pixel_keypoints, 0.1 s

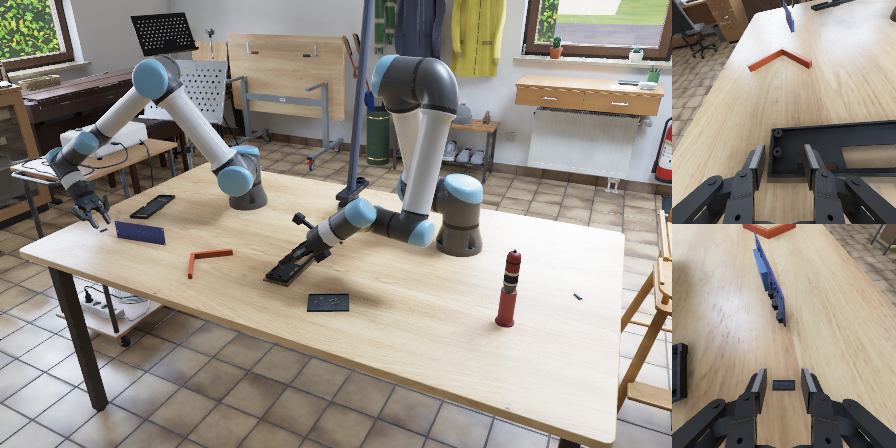R -837 -13 1844, 58 81 -7, -59 36 -72, 38. L -133 100 1500, -73 47 50, 43 -25 87, 42. Camera 819, -2 -90 -44

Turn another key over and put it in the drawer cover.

R246454501272491501257499501 L483522500459545500448555500
